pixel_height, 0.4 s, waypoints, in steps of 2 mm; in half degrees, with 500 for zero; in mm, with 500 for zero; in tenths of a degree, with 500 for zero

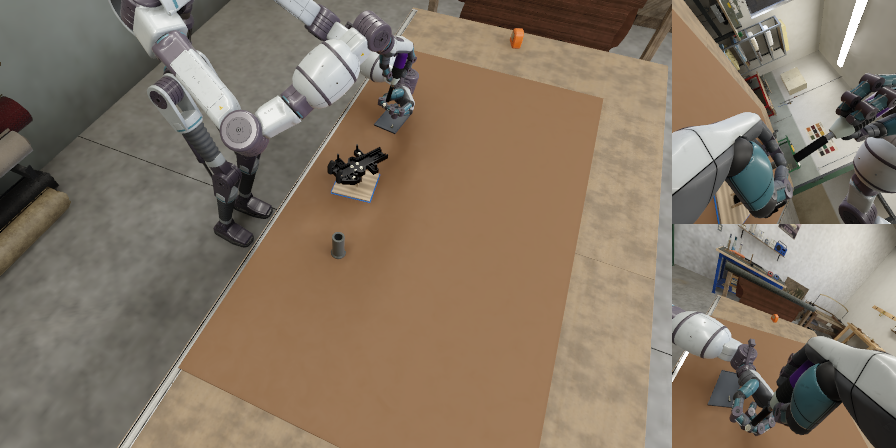R 185 923 1275, 5 100 8, 80 -9 60, 25, tips 22 37 152, 33 82 154, 9 83 154. L 158 1062 1274, -79 -18 -58, -58 -4 81, 0, tips 25 -50 132, 28 -67 135, 9 -55 79. Base. Camera 2033, 0 80 59, 100 0 0

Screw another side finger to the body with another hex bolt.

R388074553501500489485t502522493i498490497m500488495 Lt502493497i502509494m500500500 B500500500
